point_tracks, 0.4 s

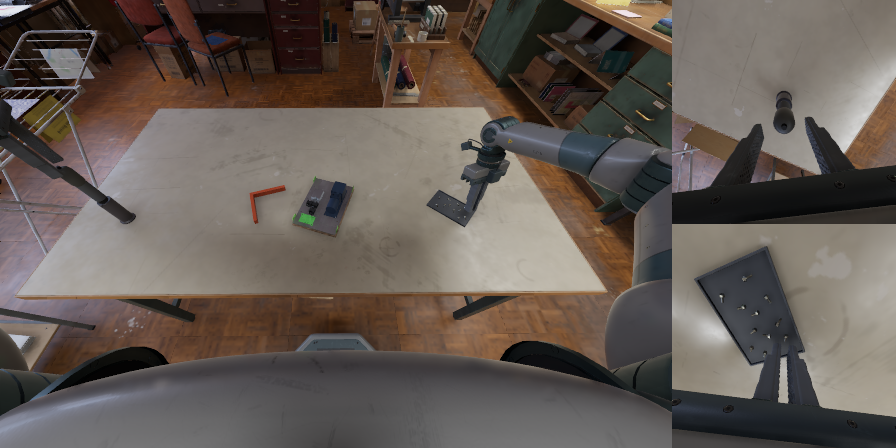R 473 -59 784, 9 74 66, 94 -29 19, 10. L -737 -153 586, 0 55 84, 57 68 -45, 61. Base. Head -1 56. Camera 652, 0 -55 -84
0: (481.7, 175.8, 0.705)
1: (466.6, 207.3, 0.781)
2: (473.6, 204.9, 0.787)
10: (-5.0, 121.9, 0.486)
11: (53.3, 173.5, 0.567)
12: (53.1, 155.9, 0.604)
base: (0.000, 0.000, 0.000)
head: (-0.009, 0.986)

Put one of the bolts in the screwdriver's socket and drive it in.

0: (481.7, 175.8, 0.705)
1: (466.6, 207.2, 0.782)
2: (473.5, 204.9, 0.787)
10: (33.2, 150.4, 0.546)
11: (81.1, 193.2, 0.628)
12: (79.3, 176.1, 0.665)
head: (-0.011, 0.986)
